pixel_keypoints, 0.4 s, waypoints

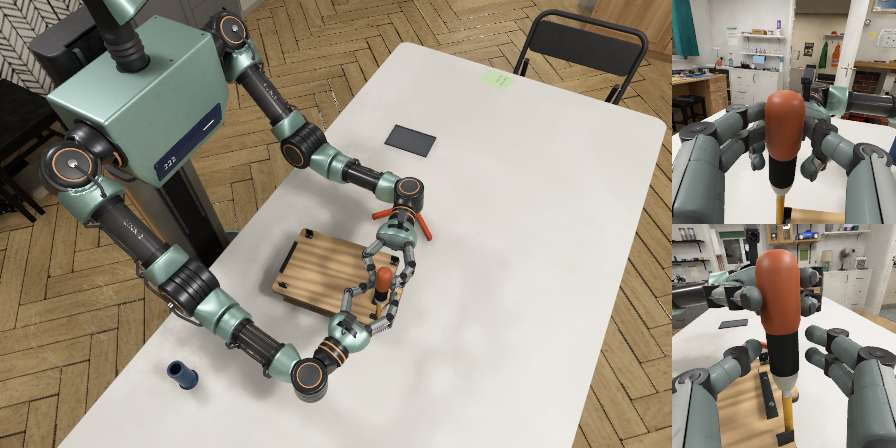R 95 149 953, 62 -64 45, 79 49 -37, 39, tips 0 -29 145, 12 27 147, -12 27 147. L 100 114 923, -32 76 -56, -95 -25 20, 27, tips 0 23 144, 12 -21 146, -12 -21 146. Base. Camera 1088, -5 -56 -83

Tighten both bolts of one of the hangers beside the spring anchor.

R509663498531588500555614497t500498500i500503500m500503500 L560512497539575495555581498t500468484i500527488m500526489 B500501500
